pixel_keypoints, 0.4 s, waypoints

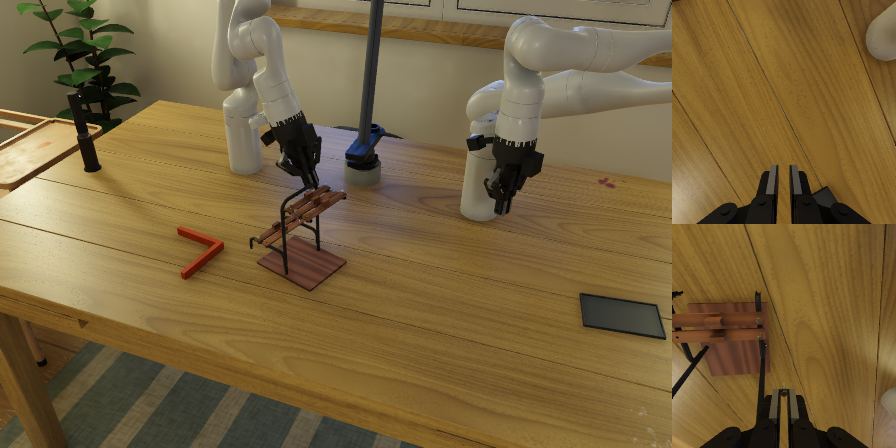R -57 -102 1281, 33 84 42, 62 -53 58, 6. L 325 -42 1138, 1 83 56, 74 -38 55, 10. Camera 814, -1 -82 -57

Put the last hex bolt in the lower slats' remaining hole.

R425395470436475474443470472 L675383500
